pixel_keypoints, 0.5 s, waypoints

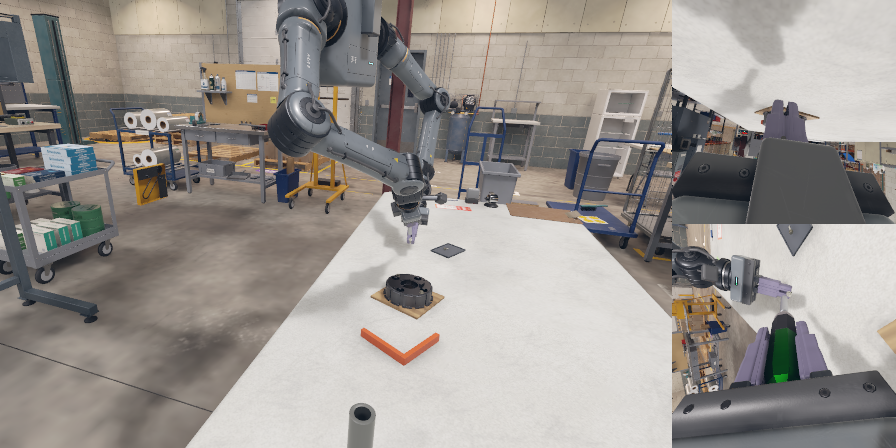R 220 -19 1106, 21 33 92, 18 91 -36, 28. L 265 55 1301, -24 89 -39, 95 13 -28, 4. Base. Camera 549, 4 -94 -34

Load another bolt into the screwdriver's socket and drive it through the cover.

R570469505571487500573495509 L579477500576522501572521499 B500500500
